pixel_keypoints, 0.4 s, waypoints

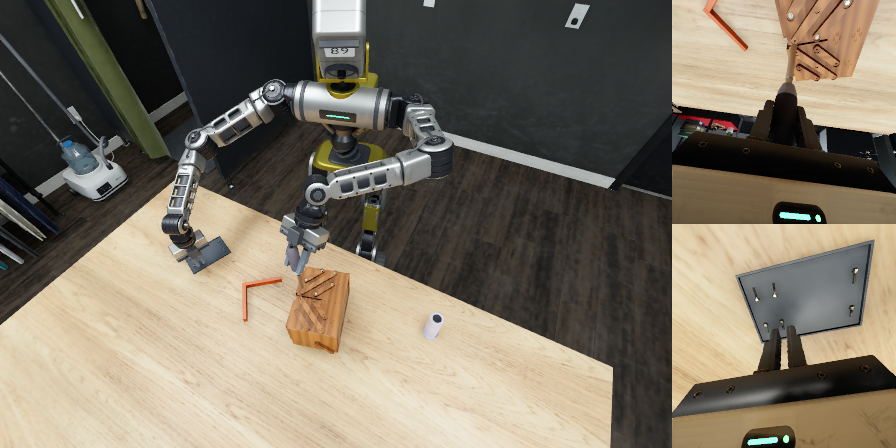R -485 133 1159, 3 63 78, 78 -51 37, 10. L -105 103 828, -29 87 40, 80 45 -39, 29. Base. Camera 1000, -3 -62 -78

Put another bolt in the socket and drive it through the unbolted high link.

R352528509361561508369554508 L470502510464568512453557507 B500500500
